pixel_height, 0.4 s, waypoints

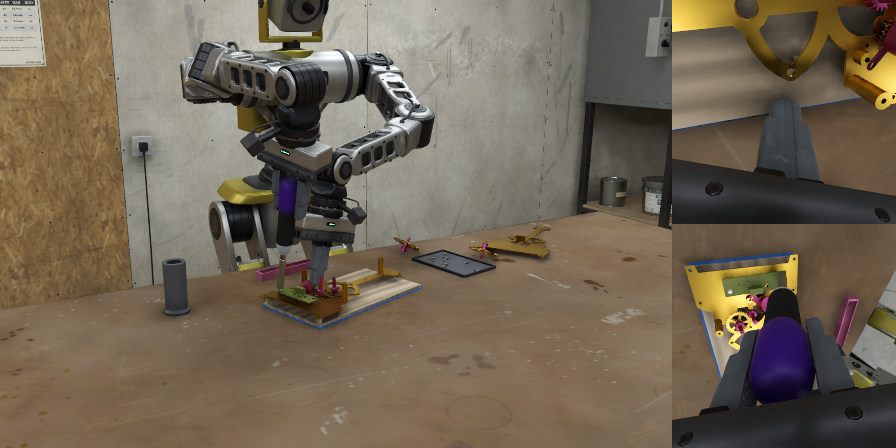R -77 260 1104, -12 95 29, -82 -26 51, 34. L -38 431 1241, -15 98 -16, -87 -21 -45, 0. Base. Camera 450, 0 25 97, 100 1 0

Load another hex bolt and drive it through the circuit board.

R289205192500500501466 L317286000501500500500 B500500500
